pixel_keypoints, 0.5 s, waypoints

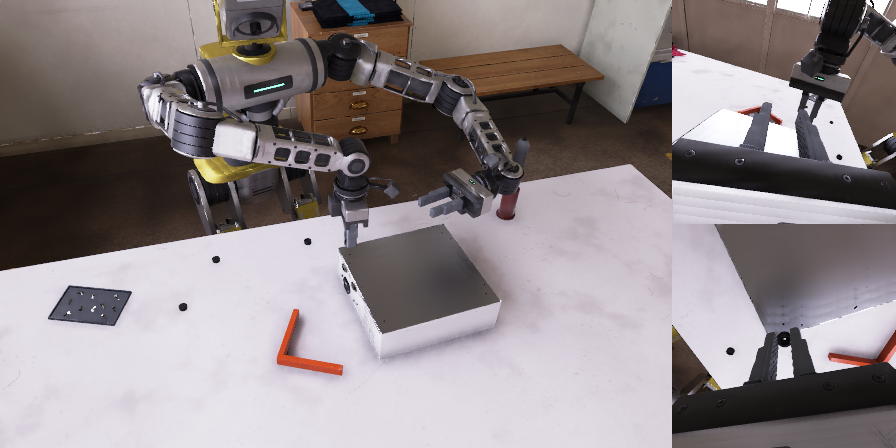R 31 30 1227, 0 76 65, 21 64 -74, 16. L 195 -37 1183, -88 31 -37, -48 -57 67, 30. Base. Camera 1710, 0 -76 -65

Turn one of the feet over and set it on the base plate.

R515466515512524512516536516 L637447500585462500599482500
